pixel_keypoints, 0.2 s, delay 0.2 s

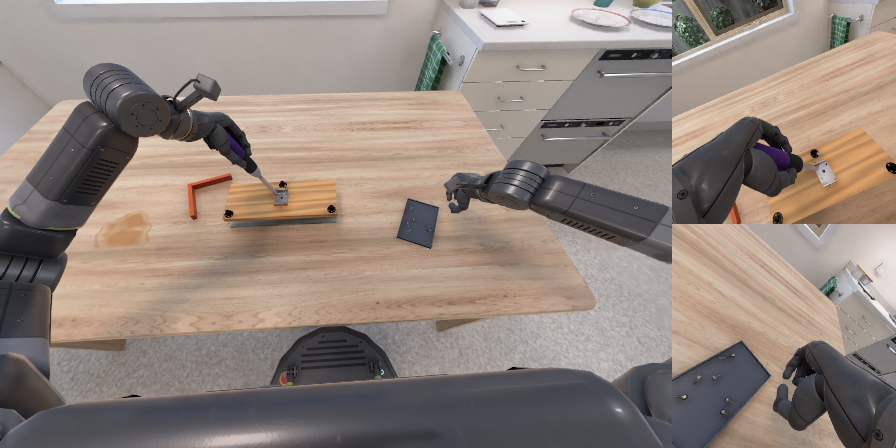R 316 -54 628, -1 53 85, 5 -84 53, 1, tips 18 35 107, 18 59 107, 6 43 74, -10 40 66, -22 39 59. L -215 -154 521, 32 52 79, 7 82 -57, 22, tips 15 -28 124, 24 -64 124, 6 -67 124, -11 -43 56, -22 -42 51. Base. Head -3 53. Camera 558, 0 -53 -85

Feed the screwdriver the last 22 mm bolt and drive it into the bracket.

R634423500612472504611467497t500500500i500500501m500500500r500500500l500500500 L353328501398404503401392487t496479493i499508497m500510496r500501499l500500500 B500500500
